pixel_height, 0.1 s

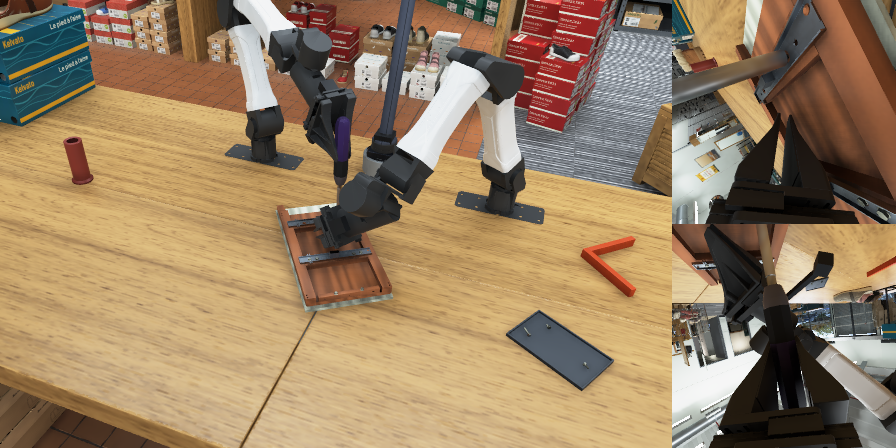R 28 543 980, 48 42 -77, 85 1 53, 27. L -9 691 919, -78 58 24, 38 75 -54, 10. Camera 725, 2 59 81, 100 -3 0

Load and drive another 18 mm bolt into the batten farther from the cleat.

R340154181500500500490 L319231034500500500501
